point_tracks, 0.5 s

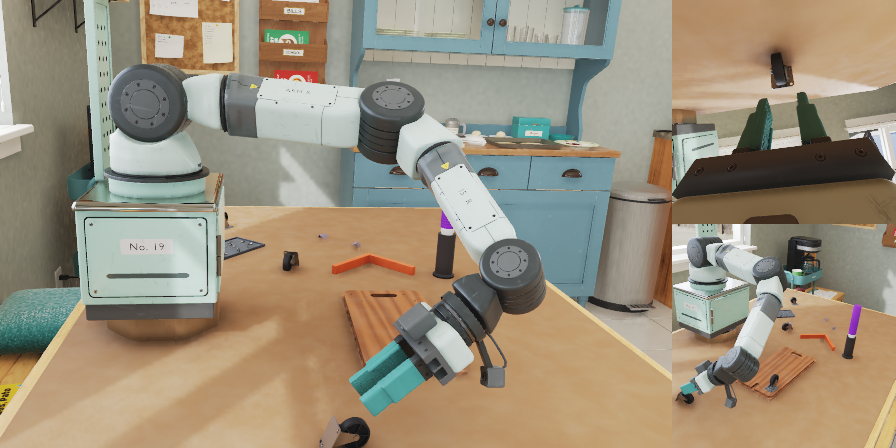R 39 200 723, -79 61 -6, 27 26 -93, 32. Camera 453, 4 -96 -26
0: (446.1, 328.4, 0.730)
1: (360.8, 379.8, 0.747)
2: (374.9, 402.6, 0.699)

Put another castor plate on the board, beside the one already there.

0: (444.9, 341.1, 0.734)
1: (360.1, 392.0, 0.751)
2: (374.1, 415.5, 0.702)
